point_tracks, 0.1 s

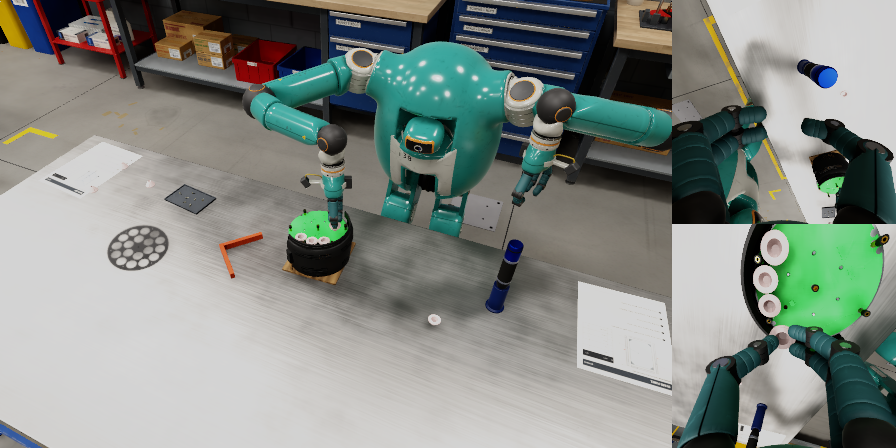R -3 -11 1253, 3 81 59, 4 -59 80, 10, tips 0 -14 145, 12 13 147, -12 13 147. L 442 -61 1100, 1 74 67, -69 49 -53, 34, tips 0 26 130, 12 -25 130, -12 -25 130. Base. Camera 1007, -1 -74 -67
0: (332.6, 180.2, 1.182)
1: (333.7, 222.3, 1.241)
2: (334.2, 215.7, 1.265)
3: (0.000, -0.014, 0.145)
4: (0.012, 0.013, 0.147)
5: (-0.012, 0.013, 0.147)
10: (538.8, 153.7, 1.019)
11: (518.9, 202.3, 1.085)
12: (529.9, 191.8, 1.114)
13: (0.000, 0.026, 0.130)
14: (0.012, -0.025, 0.130)
15: (-0.012, -0.025, 0.130)
base: (0.000, 0.000, 0.000)

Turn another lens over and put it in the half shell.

0: (332.4, 180.9, 1.182)
1: (333.1, 221.9, 1.245)
2: (333.2, 217.5, 1.261)
3: (0.000, -0.010, 0.144)
4: (0.012, 0.009, 0.145)
5: (-0.012, 0.010, 0.146)
10: (538.9, 153.3, 1.019)
11: (518.8, 202.0, 1.085)
12: (529.9, 191.6, 1.113)
13: (0.000, 0.025, 0.130)
